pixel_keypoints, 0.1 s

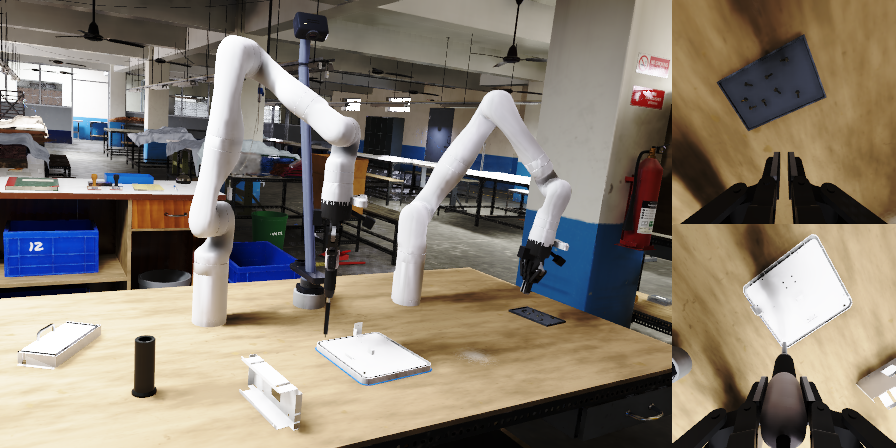R -10 86 1329, -8 98 18, -4 18 -98, 34. L 600 193 1704, -23 96 17, 14 21 -97, 8. Camera 551, 8 -98 -18

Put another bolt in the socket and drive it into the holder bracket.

R499478500495549487495552513 L699536514695593512686588516
